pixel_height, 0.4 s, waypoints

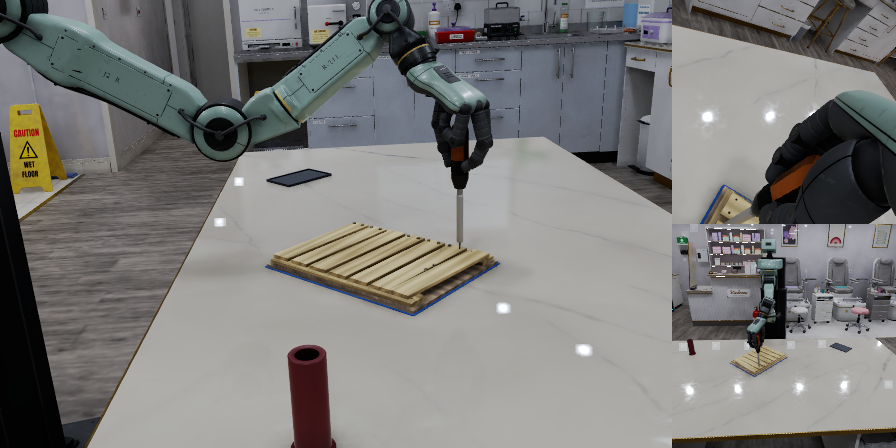R 196 261 1099, 1 100 2, 72 1 -69, 19, tips 21 37 149, 31 73 150, 9 77 149, -13 51 67. Base. Camera 445, -2 32 95, 100 5 0

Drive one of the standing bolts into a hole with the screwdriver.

R460157184500500500485t505540483i496479491m499483493r500500500 B500500500
